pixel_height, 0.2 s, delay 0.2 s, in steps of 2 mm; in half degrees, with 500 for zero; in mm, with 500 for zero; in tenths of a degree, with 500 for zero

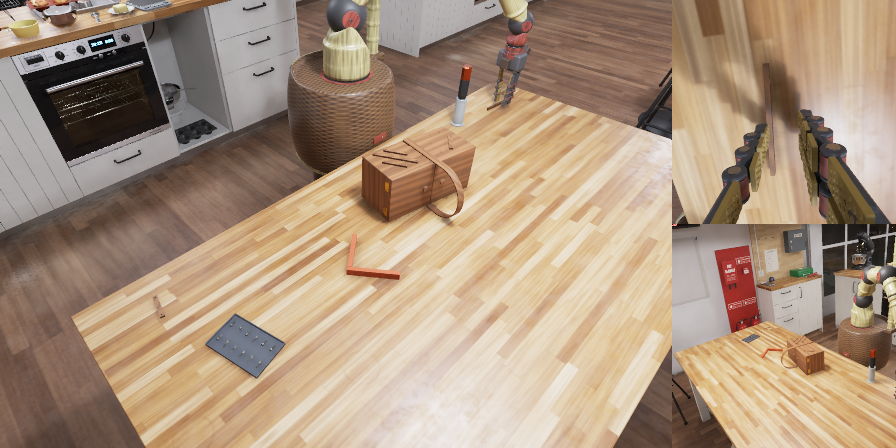R 628 787 1585, 0 100 0, 62 0 -79, 30. Base. Camera 1587, -2 67 74, 100 2 0

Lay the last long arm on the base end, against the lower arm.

R501100394500500500500 B500500500
